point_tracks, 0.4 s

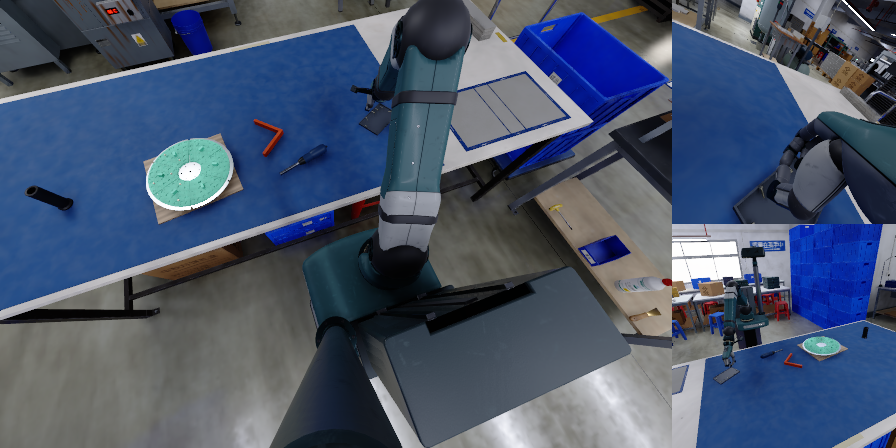R 126 -462 874, -19 22 96, 30 -91 27, 0, tips 18 37 103, 20 50 102, 6 43 71. Base. Camera 716, 0 -36 -93
0: (378.9, 78.9, 0.760)
1: (366.6, 106.6, 0.872)
2: (367.9, 102.7, 0.877)
3: (0.018, 0.037, 0.103)
4: (0.020, 0.050, 0.102)
5: (0.006, 0.043, 0.071)
base: (0.000, 0.000, 0.000)

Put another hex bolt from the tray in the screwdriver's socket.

0: (390.8, 84.3, 0.795)
1: (376.2, 109.1, 0.907)
2: (378.4, 104.9, 0.913)
3: (0.018, 0.034, 0.105)
4: (0.018, 0.061, 0.108)
5: (0.006, 0.043, 0.073)
